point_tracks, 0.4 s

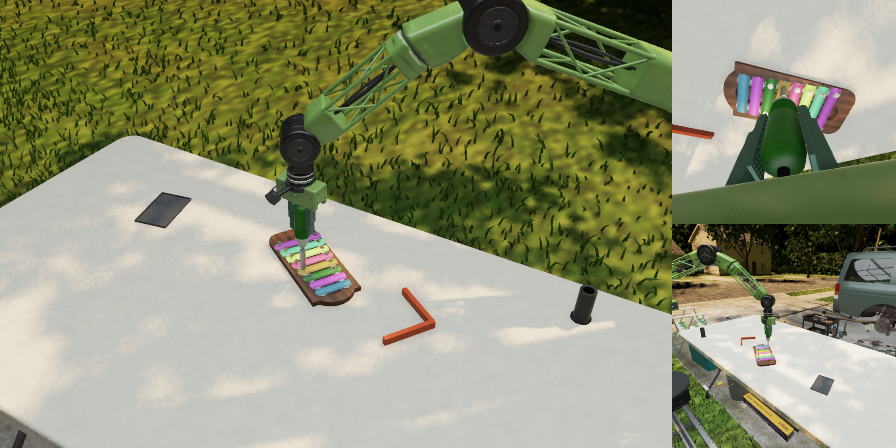R -79 13 1639, -1 80 60, -83 -34 45, 36. Base. Camera 1123, 1 -81 -59
0: (300.1, 186.2, 1.567)
1: (310.9, 232.7, 1.626)
2: (292.0, 224.6, 1.651)
base: (0.000, 0.000, 0.000)

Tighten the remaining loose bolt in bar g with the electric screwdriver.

0: (300.0, 187.5, 1.570)
1: (308.3, 233.0, 1.632)
2: (294.6, 227.2, 1.650)
